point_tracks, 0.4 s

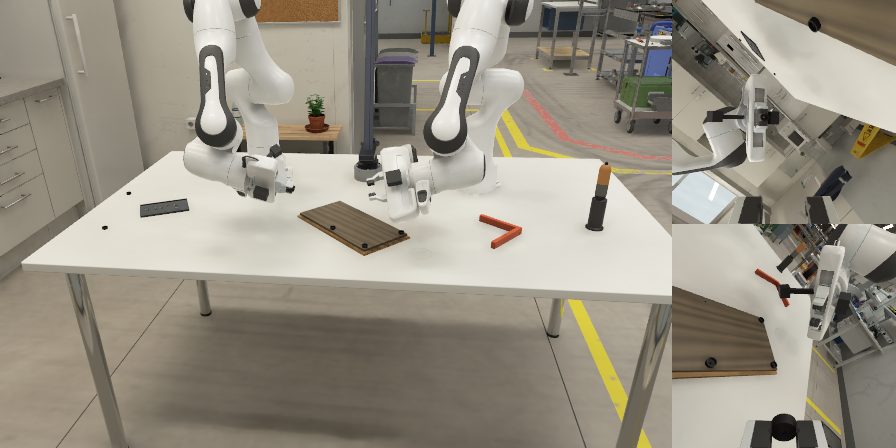R -126 -98 1453, 96 29 0, 11 -37 -92, 15. L 95 -90 1410, -96 18 22, 10 93 -35, 27. Camera 1439, -3 -91 -42
0: (244.5, 173.0, 1.453)
1: (287.5, 188.9, 1.469)
2: (287.9, 183.1, 1.437)
10: (417.8, 178.7, 1.384)
11: (372.8, 196.4, 1.402)
12: (370.6, 179.8, 1.419)

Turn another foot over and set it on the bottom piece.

0: (277.8, 178.1, 1.443)
1: (323.4, 182.9, 1.443)
2: (322.1, 178.2, 1.415)
10: (408.1, 181.9, 1.397)
11: (360.8, 189.7, 1.406)
12: (361.8, 173.2, 1.422)
